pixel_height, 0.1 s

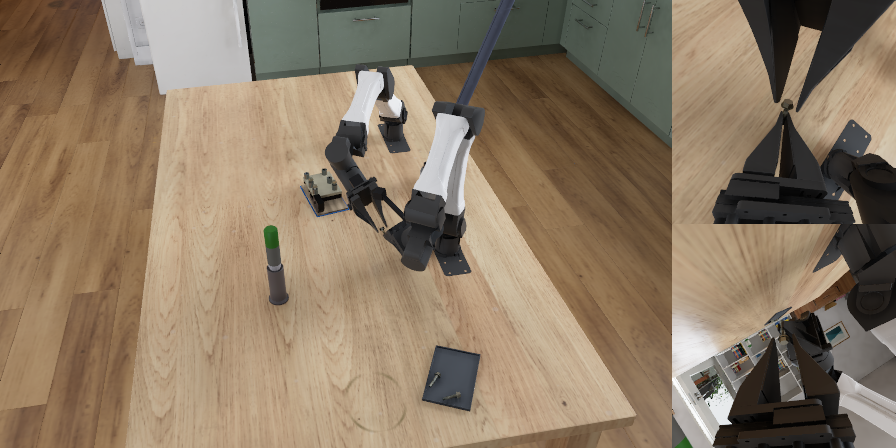R 75 969 1274, 47 43 -77, 87 -33 35, 22. L 90 983 1255, -34 77 53, 78 -8 62, 4. Camera 1064, -2 60 80, 100 4 0

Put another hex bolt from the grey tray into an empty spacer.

R380225095500501500488 L386234081500500500496
